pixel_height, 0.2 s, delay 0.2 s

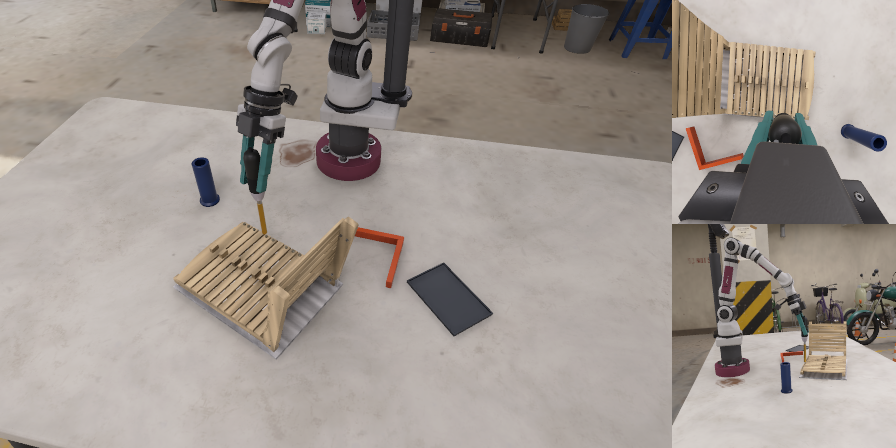R -159 569 690, -20 94 -27, -81 -1 59, 31. Camera 765, 0 70 71, 100 1 0

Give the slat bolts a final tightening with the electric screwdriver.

R255182191500500500469
